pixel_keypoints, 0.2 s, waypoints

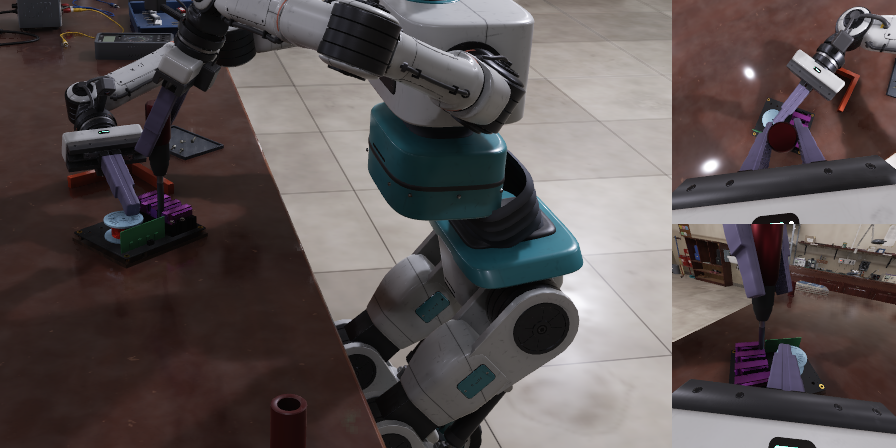R -316 -29 1702, 42 67 -61, -89 16 -43, 0. L -280 -125 1667, -45 76 46, 23 -40 89, 37. Base. Camera 758, 4 -91 -42

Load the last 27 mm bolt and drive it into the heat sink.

R273398500302471501290474501 L346255493320347491309362497 B500500500
